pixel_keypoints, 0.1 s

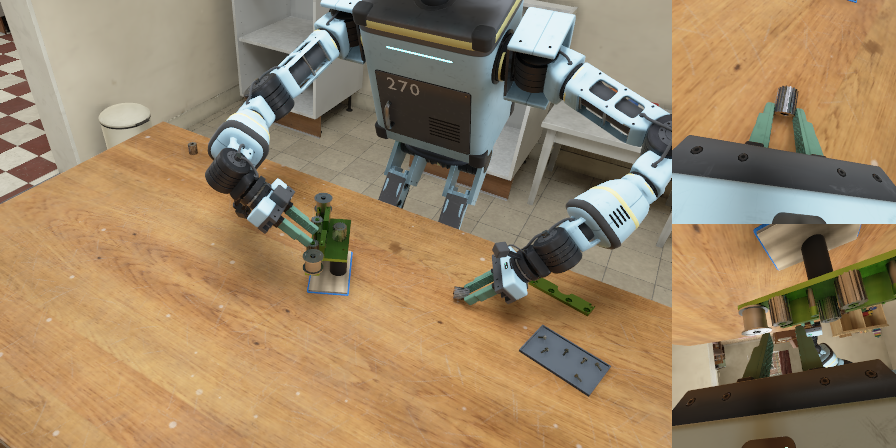R -57 21 1117, 77 61 19, 28 -58 76, 31. L 296 152 1180, -69 48 54, 16 -63 76, 26. Base. Camera 861, 3 -79 -61

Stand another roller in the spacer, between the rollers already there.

R418448492460515495468492494 L676555490628587484629597501 B500500500
